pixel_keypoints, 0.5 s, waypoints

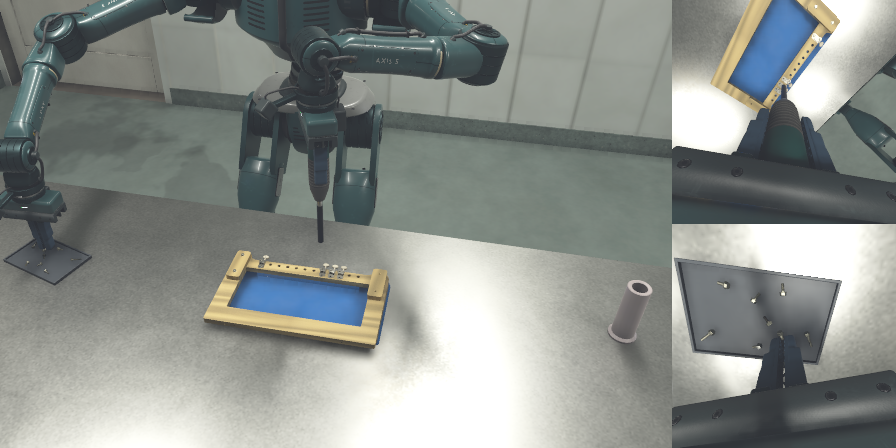R -599 38 1300, 0 80 61, -99 -9 12, 4. L -30 -92 1065, 1 79 61, -19 -60 78, 36. Base. Camera 832, 0 -80 -61

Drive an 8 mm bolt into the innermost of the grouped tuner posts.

R193457499218530499204527499 L480321499481412487482422512 B500500500
